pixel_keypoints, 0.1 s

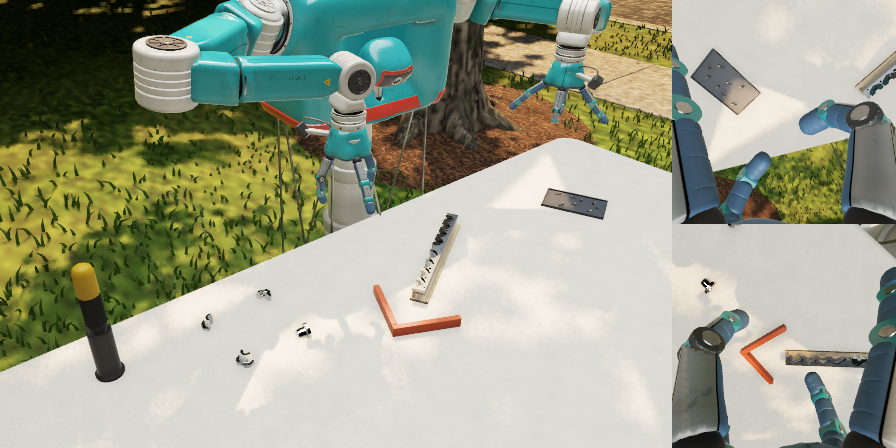R 21 -62 1066, -1 85 53, 91 -22 37, 72, tips 0 -47 127, 90 0 113, 0 38 128, -90 0 113. L 480 -230 1263, 0 85 53, -43 48 -77, 37, tips 0 25 111, 95 0 110, 0 -25 111, -96 0 109. Base. Camera 734, 0 -85 -53

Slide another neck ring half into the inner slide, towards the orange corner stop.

R490387510473479518508472502t500510497i494500504m500488495r506500504 L730259500716347502720336498i501500499m500500500r500500500 B500500500
